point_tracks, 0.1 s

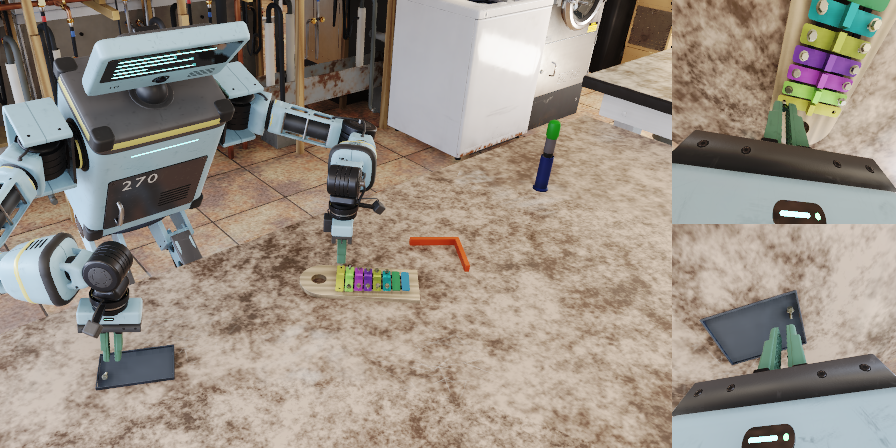R -436 253 1214, -14 85 50, -97 -3 -23, 10. L 13 79 1515, -3 85 53, -5 53 -85, 7. Base. Camera 915, 3 -85 -53
0: (109.0, 304.2, 1.153)
1: (119.4, 352.5, 1.217)
2: (103.4, 352.8, 1.210)
10: (342.2, 213.3, 1.451)
11: (340.3, 258.8, 1.503)
12: (340.8, 252.4, 1.526)
base: (0.000, 0.000, 0.000)

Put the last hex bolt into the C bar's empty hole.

0: (104.9, 312.0, 1.154)
1: (113.4, 360.0, 1.217)
2: (97.3, 359.4, 1.211)
10: (342.0, 214.0, 1.452)
11: (340.1, 258.6, 1.507)
12: (340.5, 253.9, 1.524)
